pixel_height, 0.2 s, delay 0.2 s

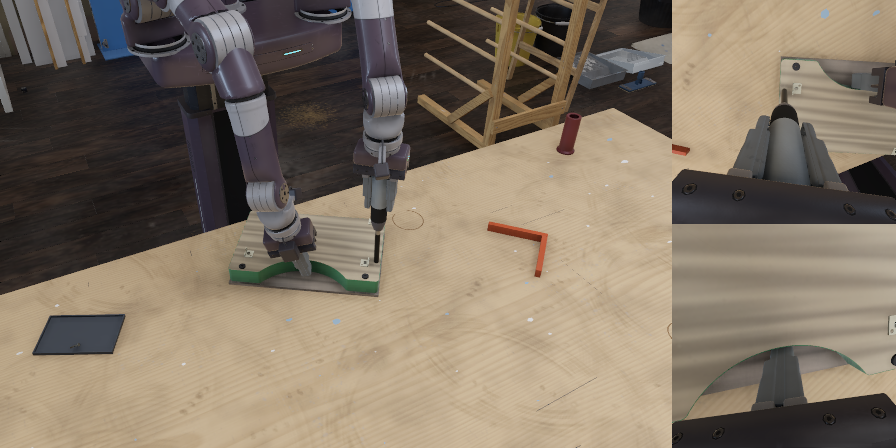R -70 864 949, 27 95 15, 96 -26 -5, 0. L 79 699 955, 0 100 3, -97 -1 25, 32. Base. Camera 899, 0 62 78, 100 1 0

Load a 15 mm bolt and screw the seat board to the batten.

R305267029501500500500 L379200200499500499490 B500500500
